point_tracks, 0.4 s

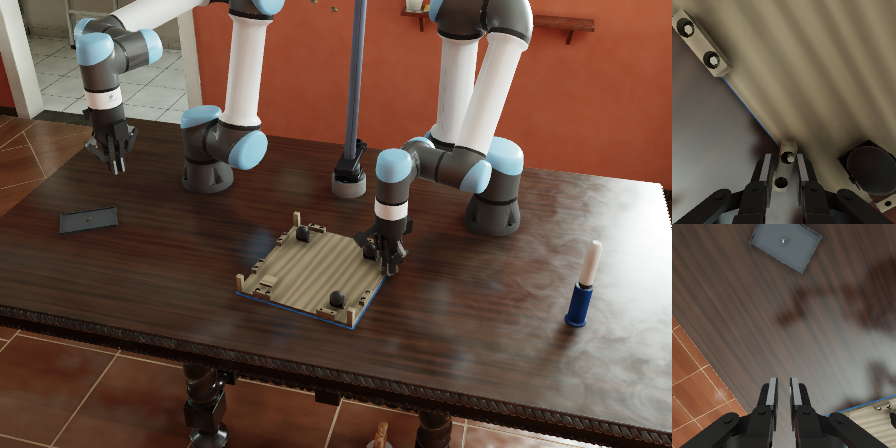R -512 -144 1631, -1 83 56, 70 -39 60, 11. L 127 95 1707, 0 83 56, -49 -49 72, 20. Camera 1075, 1 -83 -56
0: (106.3, 114.2, 1.565)
1: (109.3, 163.7, 1.622)
2: (121.2, 159.1, 1.641)
10: (389.5, 221.2, 1.640)
11: (382.8, 257.6, 1.722)
12: (391.7, 266.4, 1.693)

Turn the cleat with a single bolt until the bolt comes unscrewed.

0: (106.3, 114.2, 1.564)
1: (109.3, 163.7, 1.622)
2: (121.2, 159.1, 1.641)
10: (389.6, 220.6, 1.640)
11: (382.2, 257.3, 1.722)
12: (392.5, 265.6, 1.694)
